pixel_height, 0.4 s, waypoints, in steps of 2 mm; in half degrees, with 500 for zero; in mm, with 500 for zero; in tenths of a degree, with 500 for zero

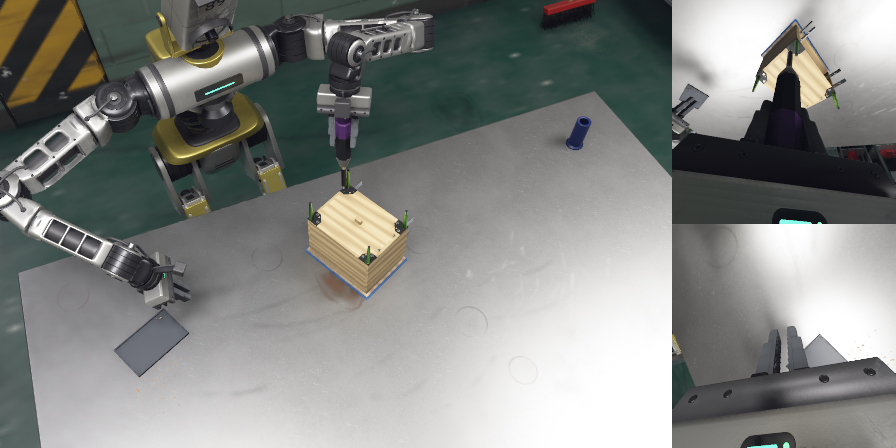R -359 1290 701, 39 91 16, 23 7 -97, 11. L 6 1054 952, -3 95 -31, 99 -1 -12, 34. Base. Camera 2148, -1 82 57, 100 1 0

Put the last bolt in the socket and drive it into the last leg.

R151308409485511547500 L342139548500500500490 B500500500
